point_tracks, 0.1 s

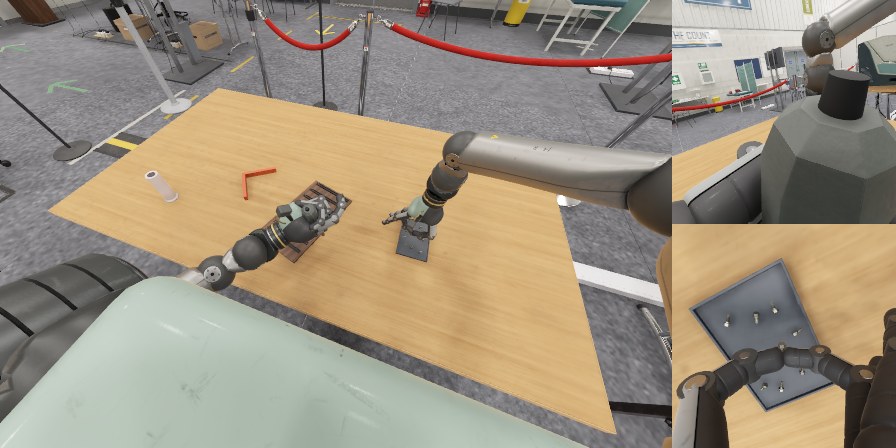R 238 30 711, -12 62 78, -76 -56 33, 0, tips 0 -8 129, 23 87 141, 0 6 130, -23 86 142. L 9 -59 516, 85 -53 7, 52 81 -27, 0, tips 0 0 138, 23 33 50, 0 17 77, -23 33 50. Base. Head 20 55. Camera 635, 0 -57 -82
0: (427.1, 206.8, 0.618)
1: (413.4, 234.3, 0.708)
2: (407.8, 230.7, 0.714)
3: (0.000, -0.008, 0.129)
4: (0.023, 0.087, 0.141)
5: (0.000, 0.006, 0.130)
6: (-0.023, 0.086, 0.142)
10: (293.8, 224.8, 0.508)
11: (341.3, 200.6, 0.513)
12: (336.7, 193.8, 0.519)
13: (0.000, 0.000, 0.138)
14: (0.023, 0.033, 0.050)
15: (0.000, 0.017, 0.077)
16: (-0.023, 0.033, 0.050)
base: (0.000, 0.000, 0.000)
head: (0.354, 0.959)

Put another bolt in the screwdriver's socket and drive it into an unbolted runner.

0: (417.4, 202.5, 0.603)
1: (405.5, 231.6, 0.692)
2: (399.5, 228.5, 0.698)
3: (0.000, -0.006, 0.127)
5: (0.000, 0.001, 0.128)
6: (-0.023, 0.091, 0.138)
10: (308.1, 241.2, 0.492)
11: (360.1, 222.2, 0.491)
12: (356.2, 213.8, 0.491)
13: (0.000, -0.017, 0.131)
14: (0.022, -0.012, 0.020)
15: (0.001, -0.010, 0.019)
16: (-0.022, -0.014, 0.020)
